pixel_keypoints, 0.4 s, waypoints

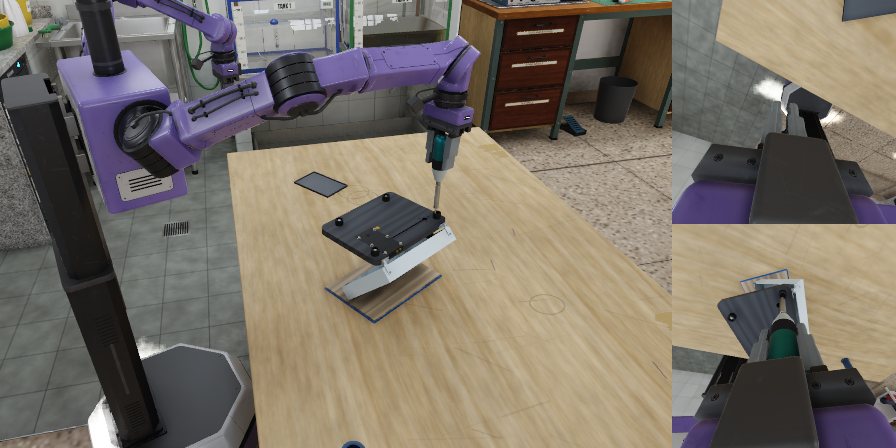R 222 -137 1138, -5 87 50, 65 41 -64, 35. L -324 -370 1610, 1 84 54, 51 46 -73, 10. Base. Camera 827, -1 -84 -55

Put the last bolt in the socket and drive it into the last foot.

R614322498601401489609406508 L388257500 B500500500
